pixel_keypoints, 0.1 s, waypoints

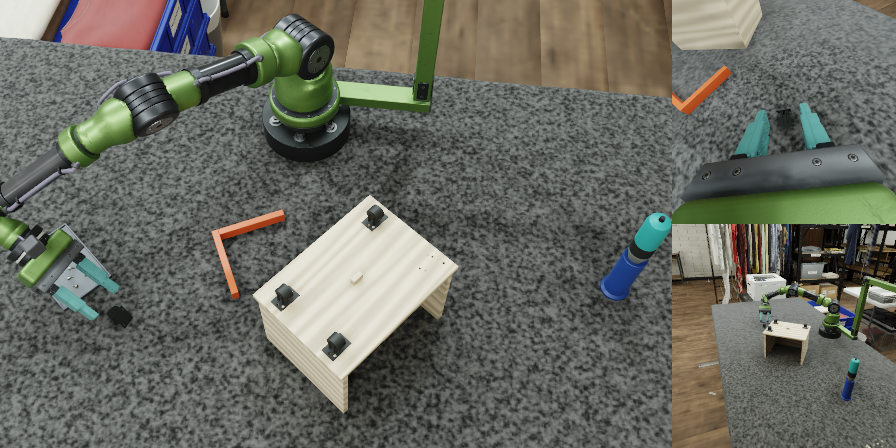R -381 122 1169, 73 63 27, -48 75 -46, 44. Camera 1108, -1 -53 -85

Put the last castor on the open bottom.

R205542500276591498255632501
